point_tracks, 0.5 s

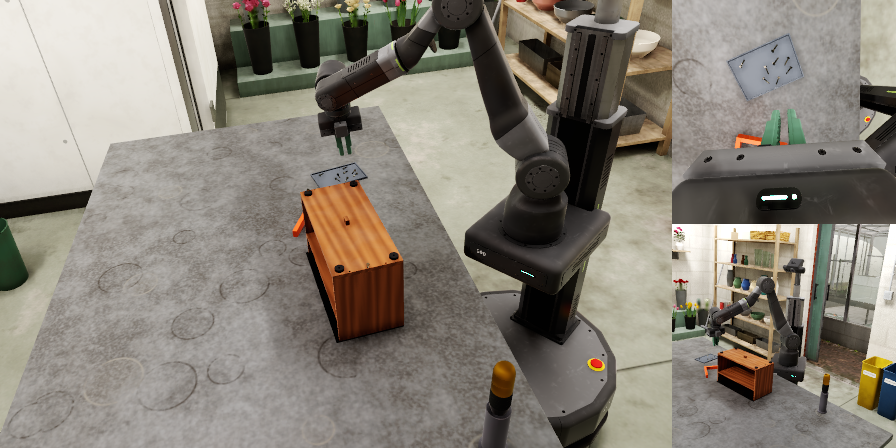R 25 -204 1527, 16 68 72, 98 -17 -5, 10. Base. Camera 867, -8 -81 -59
0: (337.5, 112.9, 1.440)
1: (338.8, 149.6, 1.528)
2: (349.6, 147.7, 1.526)
base: (0.000, 0.000, 0.000)

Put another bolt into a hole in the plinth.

0: (339.1, 121.6, 1.544)
1: (338.5, 157.1, 1.626)
2: (347.5, 159.0, 1.613)
